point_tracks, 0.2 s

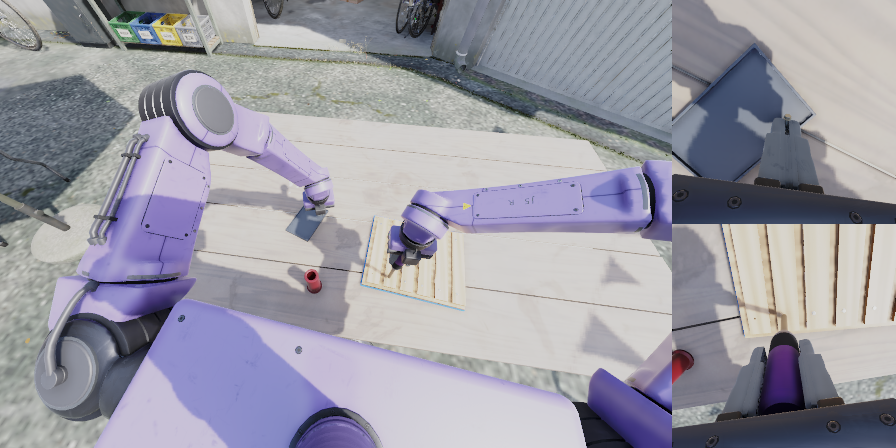R 164 89 572, 1 51 86, 99 13 -8, 30. L -57 -46 803, -2 33 95, 99 -15 8, 2. Base. Camera 1469, 0 -51 -86
0: (413.1, 236.4, 0.469)
1: (389.3, 256.4, 0.574)
2: (409.3, 259.2, 0.570)
10: (317.4, 195.3, 0.689)
11: (322.1, 209.7, 0.803)
12: (316.0, 210.5, 0.802)
base: (0.000, 0.000, 0.000)

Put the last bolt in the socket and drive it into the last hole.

0: (413.1, 237.3, 0.472)
1: (391.2, 257.2, 0.577)
2: (407.2, 259.6, 0.574)
10: (320.4, 202.5, 0.677)
11: (325.6, 211.6, 0.795)
12: (319.9, 211.5, 0.795)
